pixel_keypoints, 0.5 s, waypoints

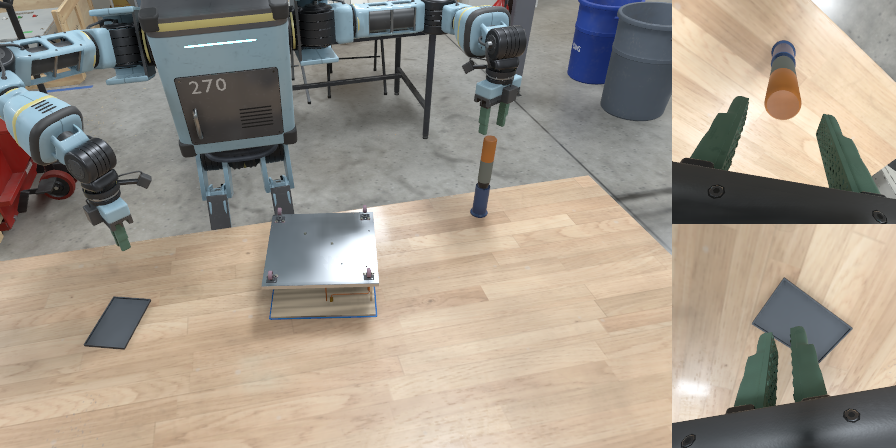R -467 40 1163, 4 78 62, 66 44 -60, 12. L 392 -248 1337, 4 78 62, 81 -39 45, 56. Base. Camera 927, -4 -78 -62

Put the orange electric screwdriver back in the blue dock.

done
